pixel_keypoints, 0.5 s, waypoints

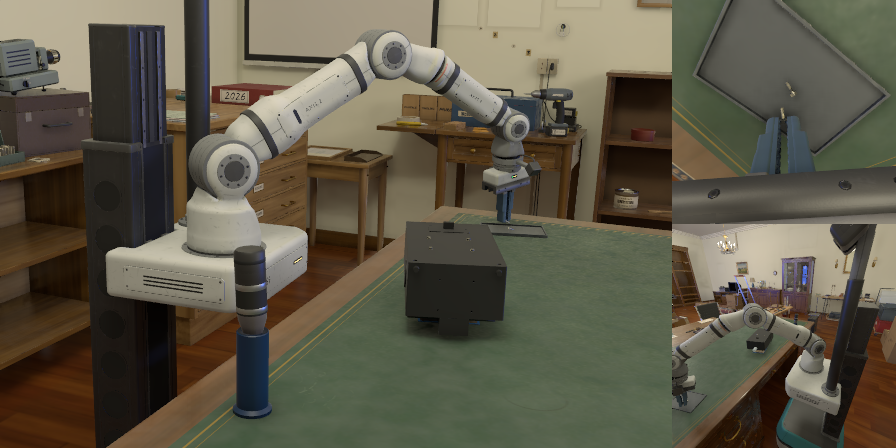R 398 -19 1953, 2 92 39, -82 24 -52, 6. Base. Camera 461, 3 -97 -24

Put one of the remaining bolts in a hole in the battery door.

R667390438660472422658471420 B500500500
